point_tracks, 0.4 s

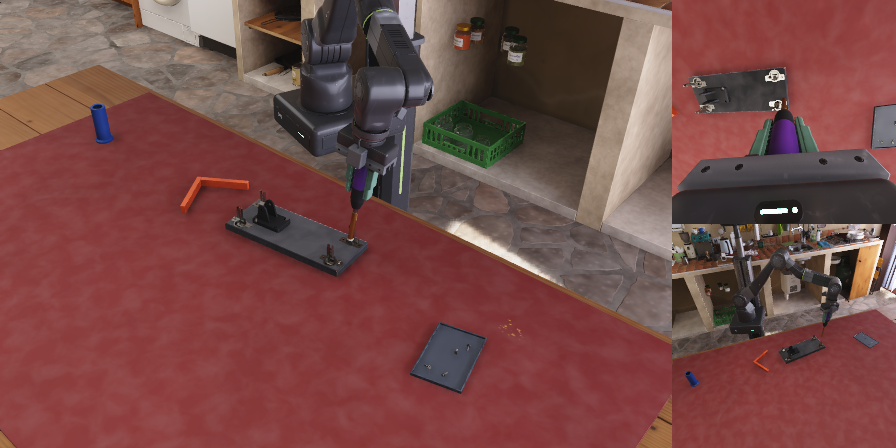R 46 -70 1408, -13 76 64, 81 45 -37, 30. Base. Camera 971, 0 -81 -59
0: (367.7, 136.9, 1.331)
1: (347.8, 182.2, 1.418)
2: (368.8, 193.1, 1.399)
base: (0.000, 0.000, 0.000)

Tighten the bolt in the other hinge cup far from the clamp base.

0: (337.3, 144.7, 1.333)
1: (332.8, 196.6, 1.408)
2: (341.4, 199.8, 1.399)
